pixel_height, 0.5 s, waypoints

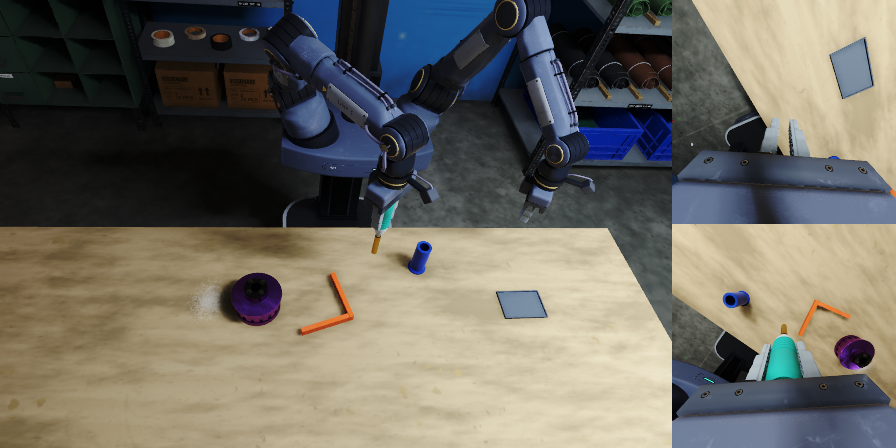R 161 728 621, 0 100 0, -66 0 -75, 35. L 556 835 749, 0 100 0, -45 0 -90, 14. Base. Camera 987, 6 77 63, 100 -8 0

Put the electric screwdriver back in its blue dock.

R437205250500500500465 L524214152 B500500500
